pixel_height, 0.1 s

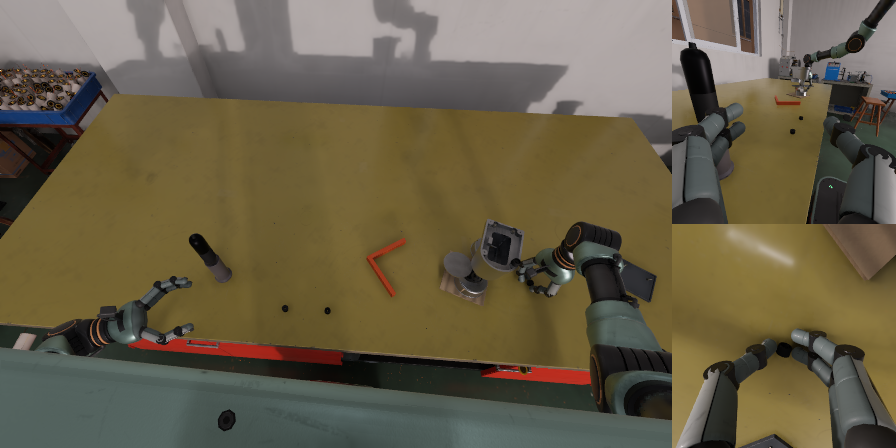R 535 781 309, 0 100 1, -34 -1 94, 16, tips 0 -17 146, 12 16 147, -12 16 147. L -338 658 207, 94 -3 33, 33 0 -95, 89, tips 0 54 146, 12 -53 147, -12 -52 147. Base. Camera 799, 0 84 54, 100 0 0

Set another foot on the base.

R529281018500500500490t500506500i500494500m500494500 L183304141500500500501t500500500i500500500m500500500 B500500500
